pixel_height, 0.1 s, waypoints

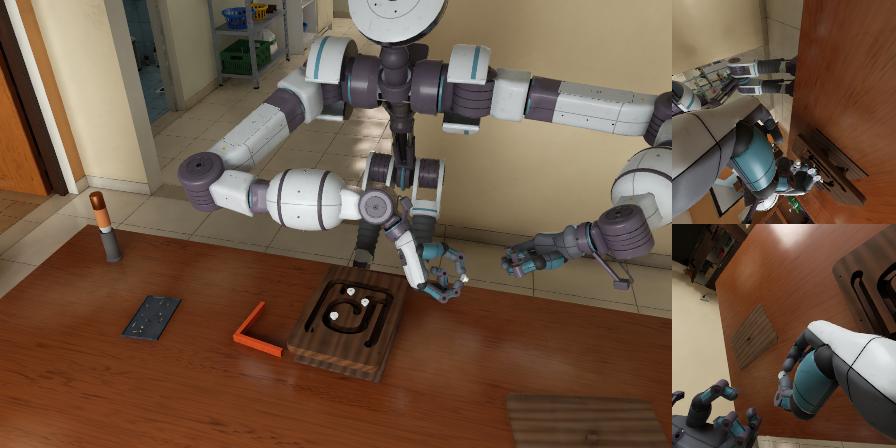R 270 781 926, 95 29 -7, -26 71 -65, 2, tips 24 41 133, 27 72 135, 9 55 81. L 353 749 924, -93 34 -12, -3 -41 -91, 16, tips 24 -33 133, 26 -84 135, 9 -55 93. Base. Camera 971, -1 56 83, 100 2 0

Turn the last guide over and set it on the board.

R460280185503500511499t501504498i501497498m500499501 L506265228516484484501t500500500i500500500m500500500 B500500500
